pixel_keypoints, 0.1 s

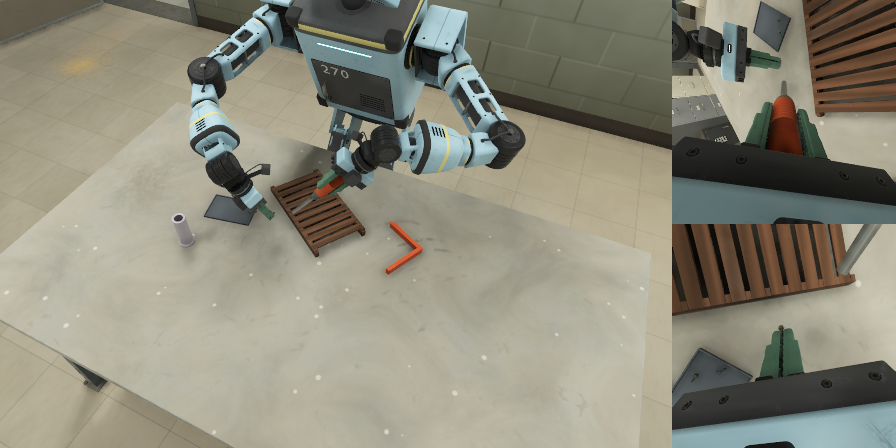R -196 -28 1387, 48 57 67, 48 47 -74, 2. L -24 -97 1266, -69 46 56, 72 45 53, 30. Base. Camera 1118, 0 -65 -76

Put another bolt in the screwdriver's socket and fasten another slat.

R410450495436485491437489495 L520413503491450495485445508
